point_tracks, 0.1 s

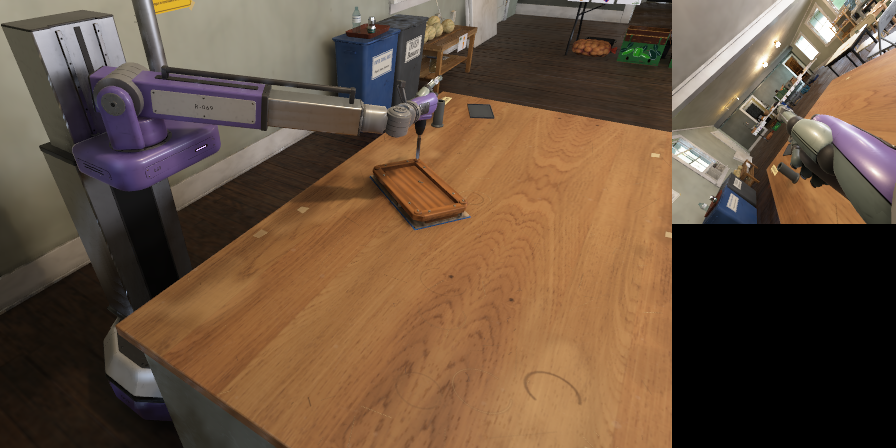R 254 -405 1355, -10 -55 83, 99 -7 8, 0, tips 64 96 80, 21 34 72, 5 33 74, -11 32 74, -28 43 77. Base. Camera 698, -2 -82 -58
0: (428.8, 103.6, 1.256)
1: (414.6, 90.8, 1.354)
2: (421.0, 90.6, 1.356)
3: (0.064, 0.096, 0.080)
4: (0.021, 0.034, 0.072)
5: (0.005, 0.033, 0.074)
6: (-0.011, 0.032, 0.074)
7: (-0.028, 0.043, 0.077)
base: (0.000, 0.000, 0.000)

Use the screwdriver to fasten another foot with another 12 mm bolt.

0: (429.1, 103.9, 1.255)
1: (414.9, 91.0, 1.354)
2: (421.3, 90.8, 1.355)
4: (0.021, 0.035, 0.067)
5: (0.006, 0.034, 0.069)
6: (-0.011, 0.032, 0.070)
7: (-0.028, 0.044, 0.076)
